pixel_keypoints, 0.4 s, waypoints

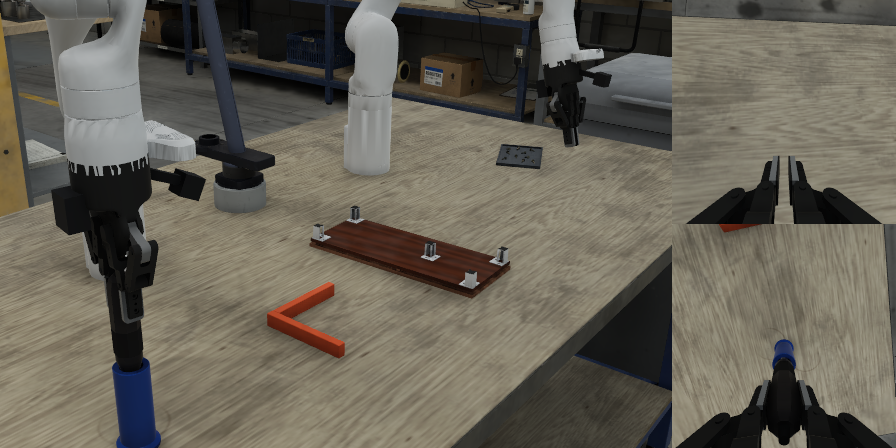R -217 69 832, 0 92 39, 62 30 -72, 28. L 479 -183 1667, 16 98 11, -67 19 -72, 9. Camera 571, 1 -92 -38

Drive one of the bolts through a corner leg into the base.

R276433499284593488293604512 L686265571682348584688344585
